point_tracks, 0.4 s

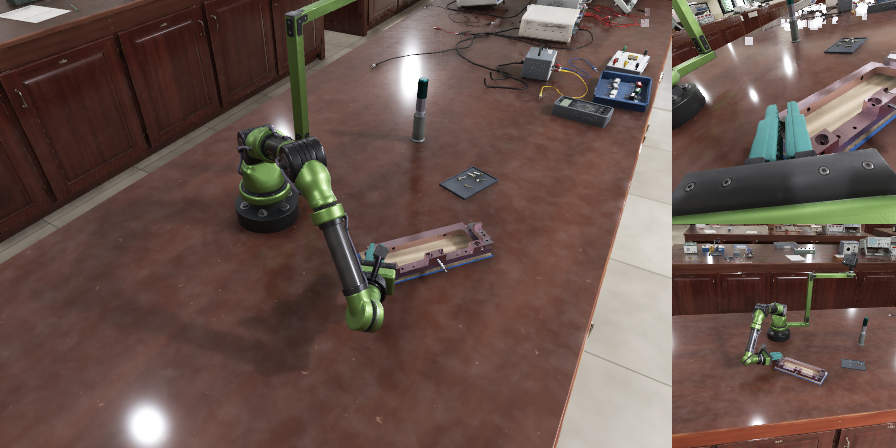R 90 62 1080, 17 -49 86, 98 12 -13, 11. Camera 1572, -2 -77 -63
0: (369.4, 282.4, 0.978)
1: (368.7, 249.7, 1.082)
2: (382.3, 251.4, 1.078)

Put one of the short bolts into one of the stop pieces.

0: (369.8, 283.2, 0.980)
1: (371.2, 250.8, 1.084)
2: (380.3, 252.0, 1.081)
